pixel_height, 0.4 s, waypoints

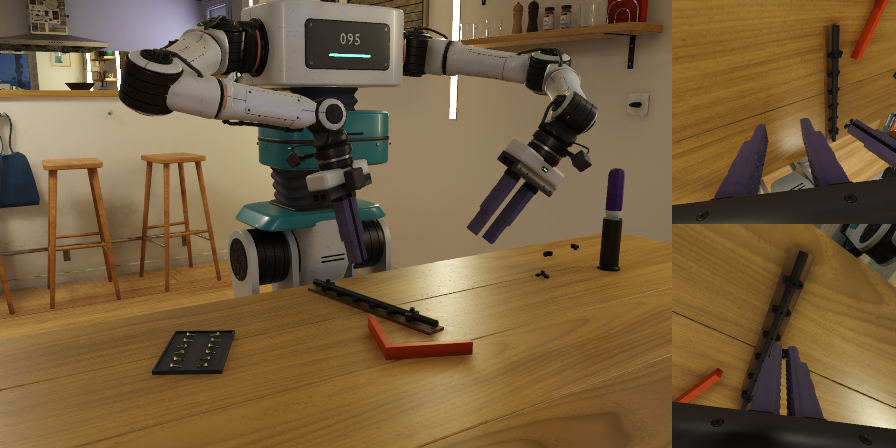R 38 289 1109, 22 97 -2, 59 -12 80, 7. L 270 246 1118, -57 82 4, -70 -46 -55, 41. Base. Camera 379, 0 20 98, 100 0 0

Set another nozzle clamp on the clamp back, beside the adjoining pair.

R343268058504521522493 L491229127482528495500 B500500500
